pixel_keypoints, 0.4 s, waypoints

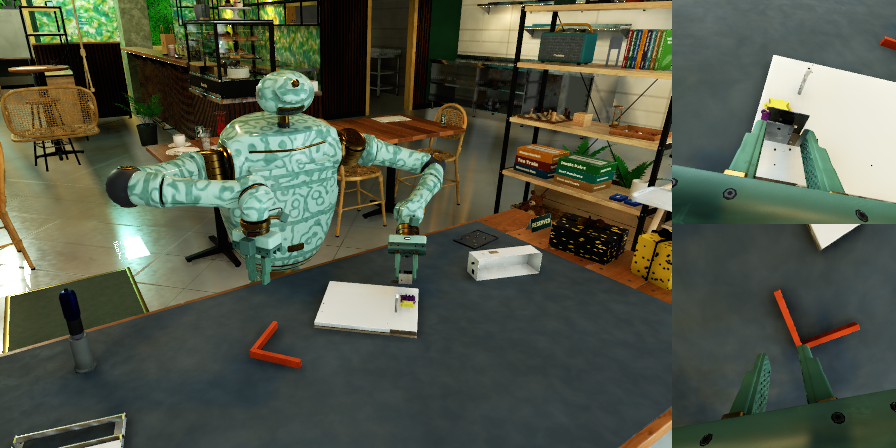R -186 128 1149, 0 92 39, 88 18 -44, 30. L 201 147 1370, -11 87 -48, -99 -4 17, 37. Base. Camera 1505, 0 -92 -39

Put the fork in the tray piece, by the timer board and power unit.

R420509500 L575531513569581502576581507 B500500500
